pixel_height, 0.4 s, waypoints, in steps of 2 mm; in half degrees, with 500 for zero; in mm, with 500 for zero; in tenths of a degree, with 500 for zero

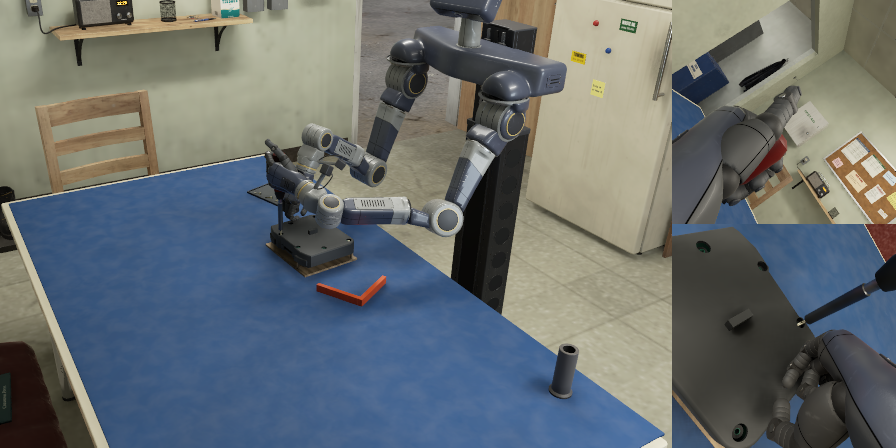R -85 903 1802, 3 98 17, -58 16 -80, 4, tips 18 33 106, 18 61 108, 7 43 74, -10 40 66, -21 39 60. L -135 689 1768, -14 -26 95, 96 19 20, 0, tips 68 -94 79, 22 -47 90, 5 -36 80, -11 -31 67, -28 -39 73. Base. Camera 1728, 1 45 89, 100 -2 0

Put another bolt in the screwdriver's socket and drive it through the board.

R298217413500500500501t500500500i500500500m500500500r500500500l500500499 L279152519499500500501t496499501i500501496m500500493r500498496l500500497 B500500500
